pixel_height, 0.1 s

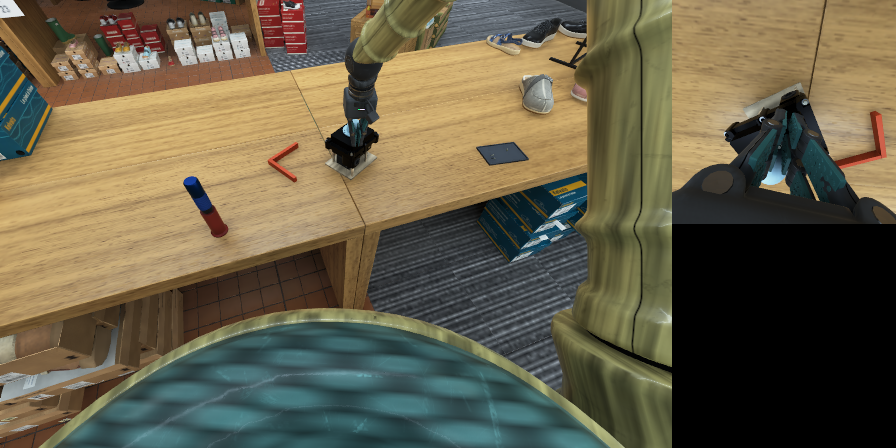R 60 516 699, -1 99 13, -99 0 -12, 7. Base. Camera 654, 0 81 59, 100 0 0

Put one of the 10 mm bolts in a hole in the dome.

R355135139500500500502 B500500500
